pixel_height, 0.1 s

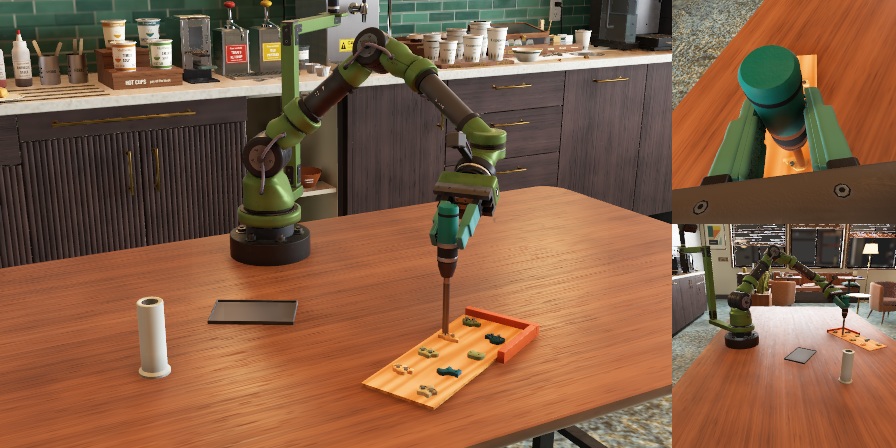R 176 426 1289, -39 52 -76, -89 1 46, 32. Camera 605, 0 30 95, 100 0 0

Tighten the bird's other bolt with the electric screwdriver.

R447238174500500500468
